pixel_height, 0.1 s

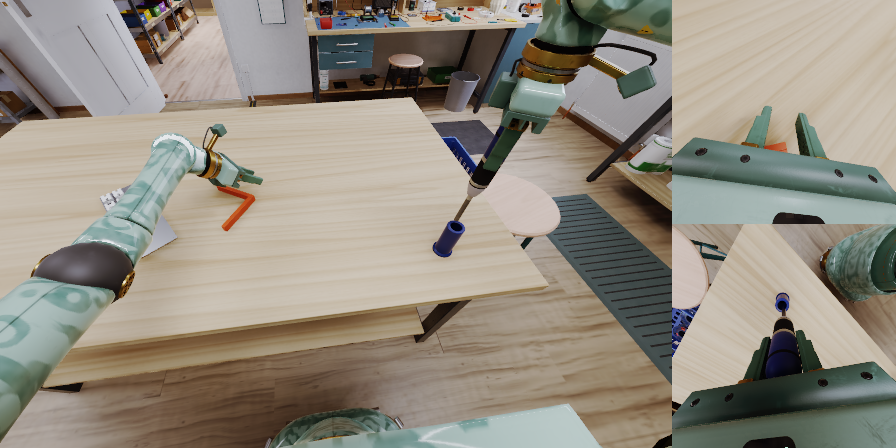R 261 238 337, 0 100 0, -47 0 -88, 33. L -238 452 540, 50 71 50, 71 0 -71, 35. Base. Camera 520, 0 78 63, 100 0 0

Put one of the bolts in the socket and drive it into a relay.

R493154284500500500490 L252176068 B506523500
